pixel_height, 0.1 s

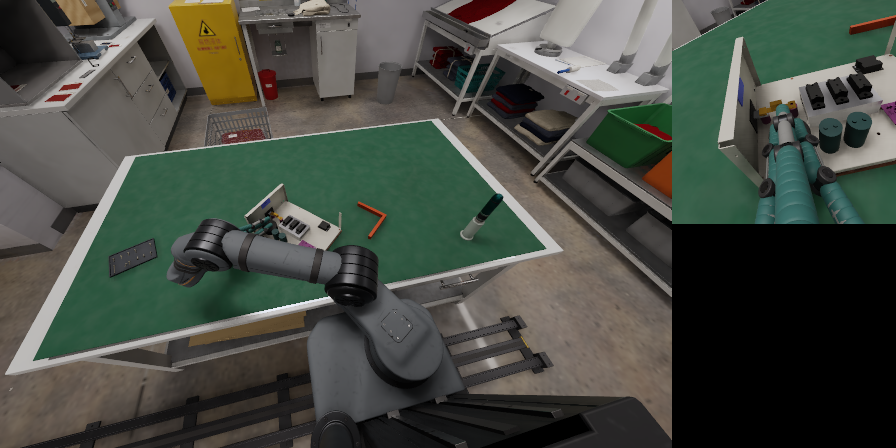R -258 663 501, 50 33 80, 82 -47 -33, 15. Base. Camera 729, 0 80 60, 100 0 0

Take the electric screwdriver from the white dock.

R264220080499500500540 B500500500
